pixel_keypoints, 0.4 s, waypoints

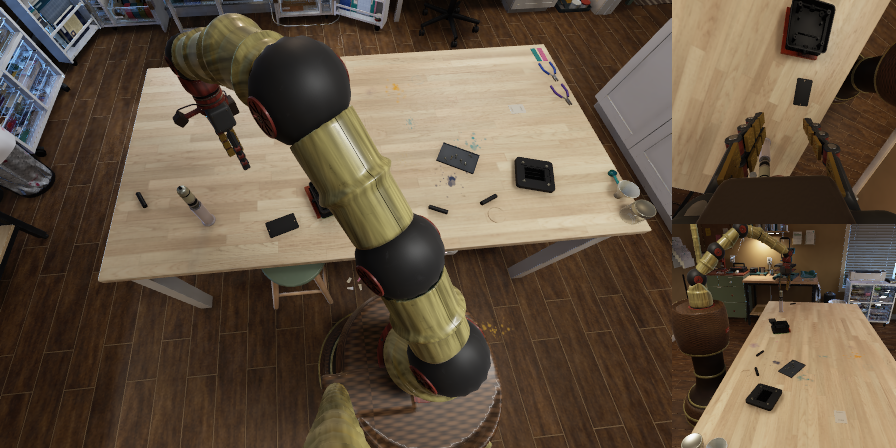R -268 -190 834, 9 51 86, 56 69 -46, 62. Base. Camera 968, 0 -42 -91

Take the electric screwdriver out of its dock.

R319380468337410472352438485 B500500500
